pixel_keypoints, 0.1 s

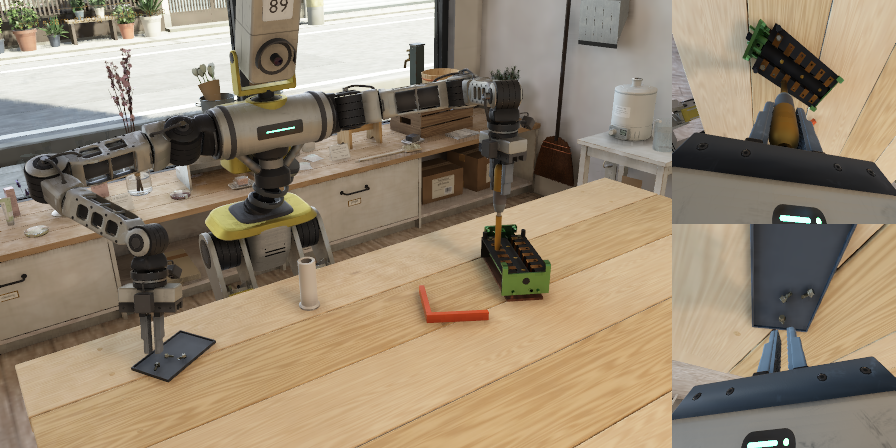R -354 238 1276, 2 99 11, 100 -1 -9, 10. L 371 -84 1484, 5 92 39, 40 34 -85, 29. Base. Camera 760, -5 -92 -40

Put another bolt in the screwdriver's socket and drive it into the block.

R315591500 L665369501668449505656442499 B500500500
